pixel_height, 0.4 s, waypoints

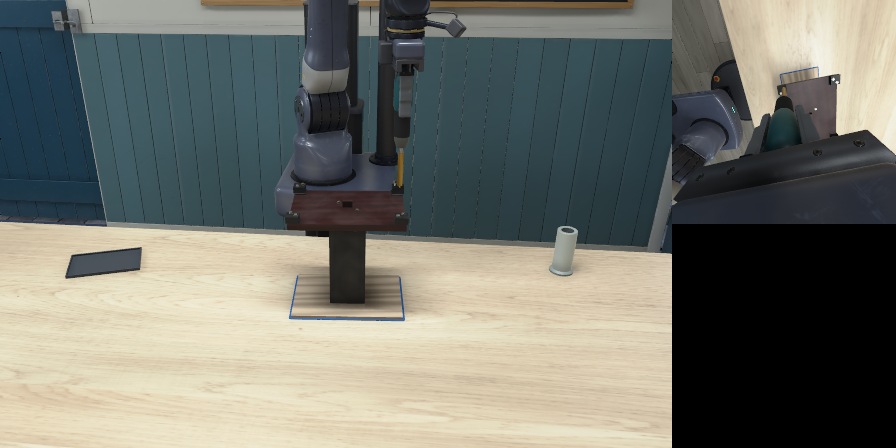R 116 289 1089, 0 100 1, 6 1 -100, 34. Base. Camera 649, 0 43 90, 100 1 0

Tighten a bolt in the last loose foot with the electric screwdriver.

R402108355500500500466 B500500500
